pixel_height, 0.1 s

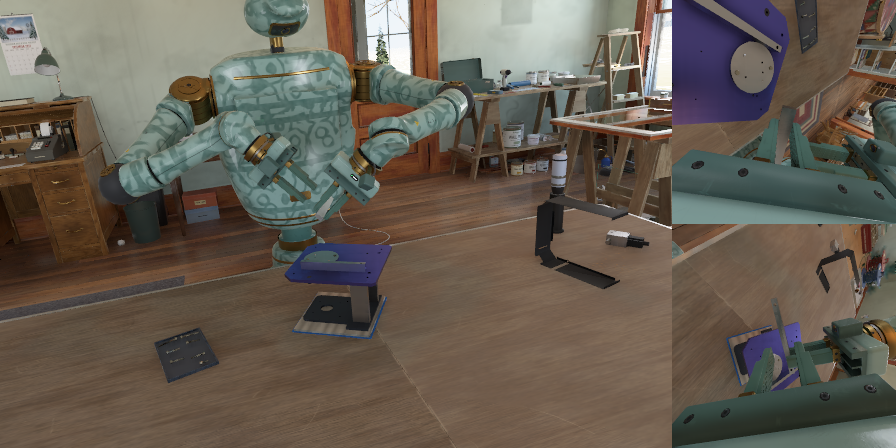R -93 285 1022, 69 71 -12, 70 -70 -12, 29. L -55 318 978, -70 70 11, -70 -71 11, 17. Base. Camera 537, -3 34 94, 100 9 0

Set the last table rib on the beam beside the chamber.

R306191249 L323208219500500500483
